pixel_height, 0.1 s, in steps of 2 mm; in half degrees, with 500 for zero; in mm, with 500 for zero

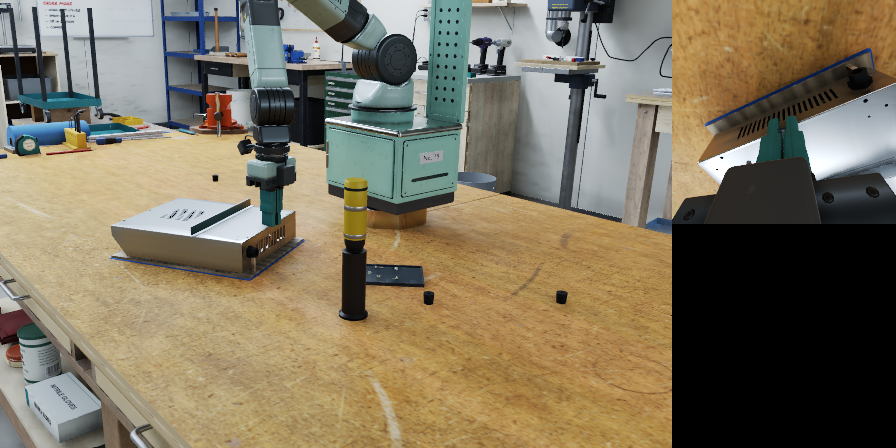R -125 374 1273, -3 100 2, -58 0 -81, 6. Camera 1217, 0 29 96, 100 -1 0

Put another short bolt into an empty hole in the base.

R270218421500500500515
